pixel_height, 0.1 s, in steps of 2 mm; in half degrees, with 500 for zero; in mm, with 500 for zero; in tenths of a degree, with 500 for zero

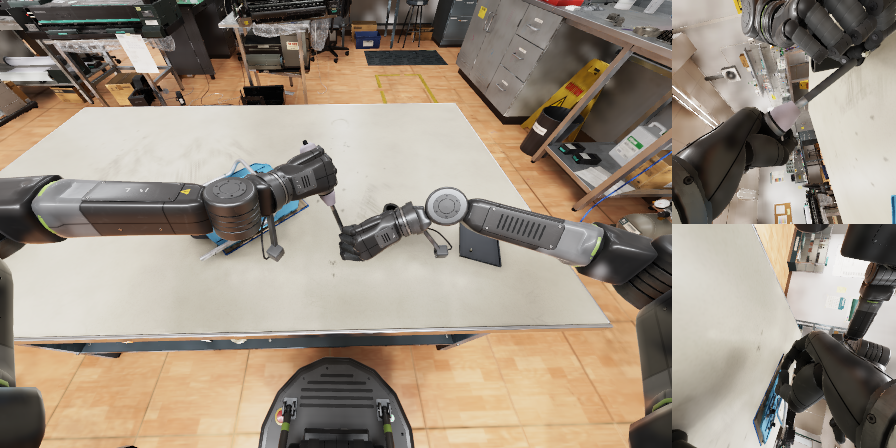R 18 440 281, -63 59 50, -62 0 -78, 0, tips 18 40 106, 20 53 108, 7 44 64, -10 42 57, -22 41 52. L -33 319 386, 4 43 90, -98 21 -5, 0, tips 36 -63 103, 20 -36 70, 5 -34 70, -9 -31 65, -21 -29 64. Base. Camera 1263, 0 80 60, 100 0 0

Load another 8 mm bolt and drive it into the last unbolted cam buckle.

Rt501503499i500497498m500500500r500500500l501500500 L320170470499500500500t498498499i502490484m500488489r499487489l499489484 B500500500
